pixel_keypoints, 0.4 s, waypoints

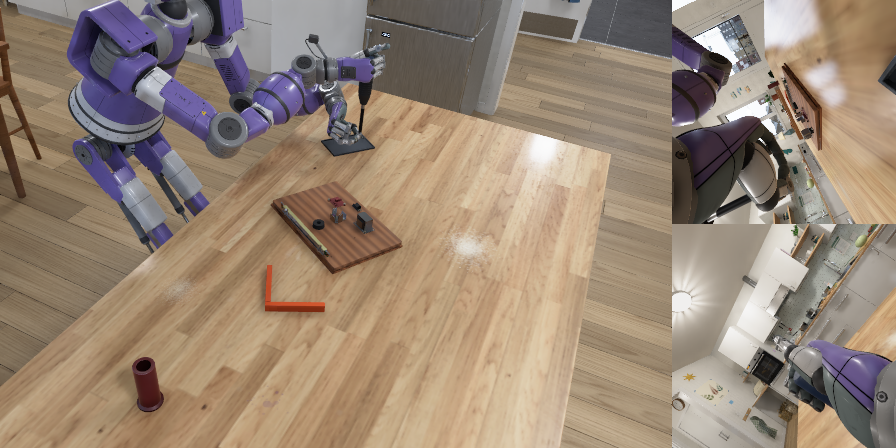R 126 -459 1588, 70 -46 54, 71 44 -55, 0, tips 66 95 80, 22 37 77, 5 35 75, -11 33 73. L 62 -238 1686, 74 57 -34, 63 -42 66, 0, tips 19 -39 106, 19 -52 108, 7 -45 63, -11 -43 55. Base. Camera 1717, 8 -78 -62

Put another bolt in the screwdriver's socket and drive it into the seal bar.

R515267500542246500548249500t499500500i501502493m500503493r500502496 L493338500525368502522371502t500496498i501503497m500500501r500500500 B500500500
